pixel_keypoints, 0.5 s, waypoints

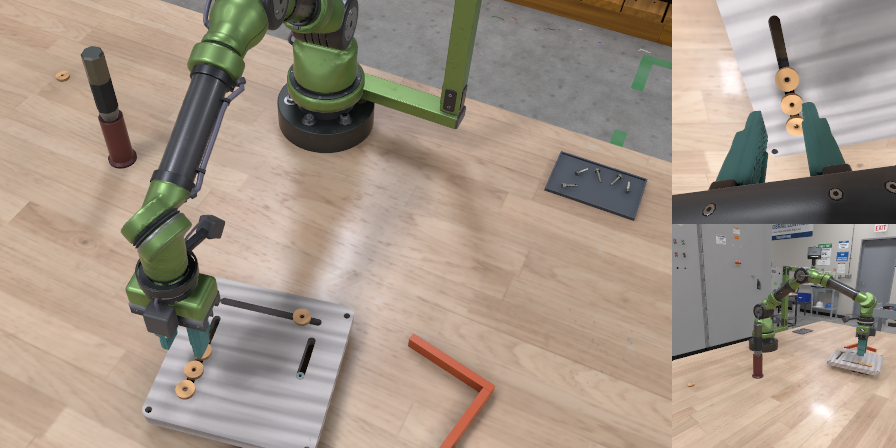R -191 147 986, -1 65 76, 96 22 -18, 33. Camera 957, 1 -64 -77

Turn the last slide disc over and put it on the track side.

R293378493285477490319507479
